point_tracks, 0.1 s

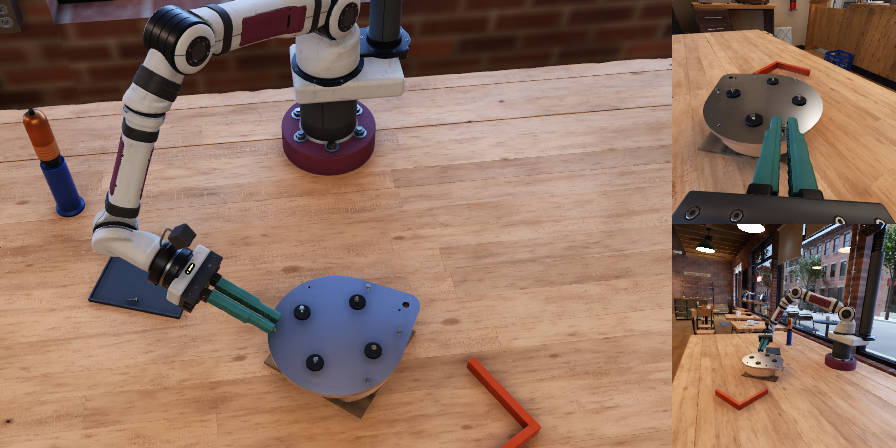R -93 133 1024, 87 50 1, -41 73 -54, 6. Camera 954, 0 -64 -77
0: (192.3, 276.4, 1.023)
1: (272.2, 311.8, 1.031)
2: (263.4, 327.1, 1.017)

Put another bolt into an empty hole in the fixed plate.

0: (192.5, 277.7, 1.025)
1: (272.4, 312.8, 1.034)
2: (263.5, 328.4, 1.019)
